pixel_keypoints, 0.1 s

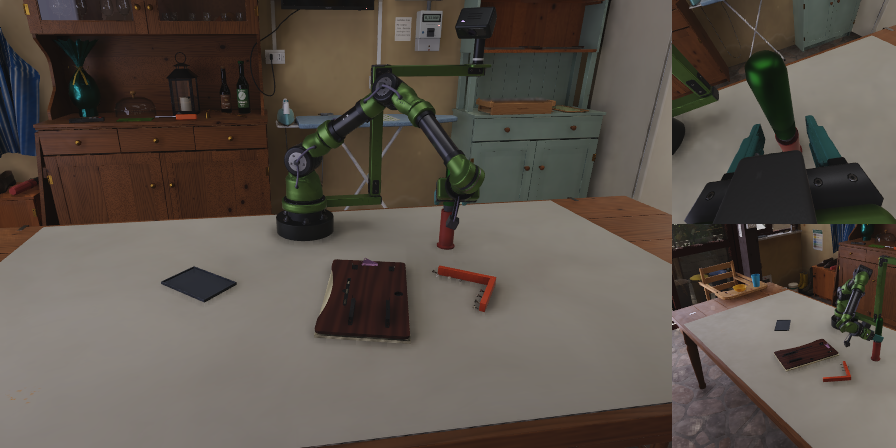R 299 -65 1179, 9 16 98, 99 3 -10, 60. Camera 507, 0 -93 -36

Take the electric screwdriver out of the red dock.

R620447511598462510627464510
